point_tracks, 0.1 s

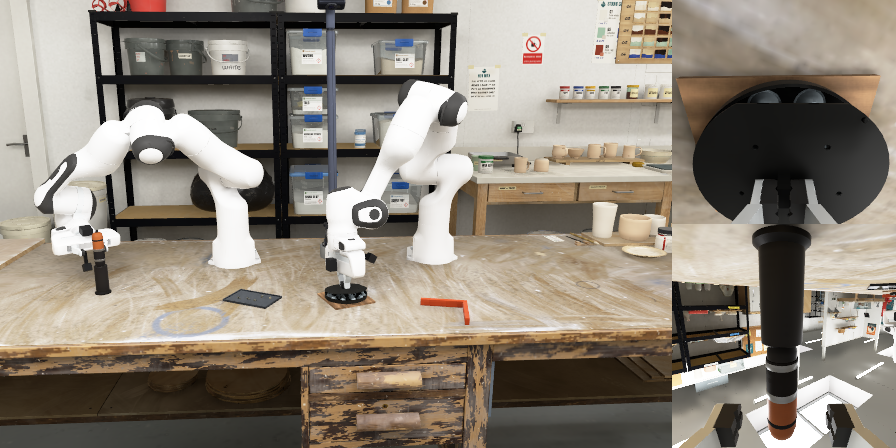R -760 82 1758, 63 38 -68, 76 -15 63, 55. L 26 178 1677, 5 99 12, 43 9 -90, 7. Camera 618, 0 -97 -24
0: (79.7, 234.3, 1.839)
1: (79.5, 251.5, 1.734)
2: (104.5, 247.1, 1.781)
10: (341.8, 242.8, 1.662)
11: (345.8, 283.3, 1.665)
12: (341.8, 281.7, 1.689)

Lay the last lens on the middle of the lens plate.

10: (341.8, 243.4, 1.664)
11: (345.2, 283.6, 1.670)
12: (342.3, 282.4, 1.688)
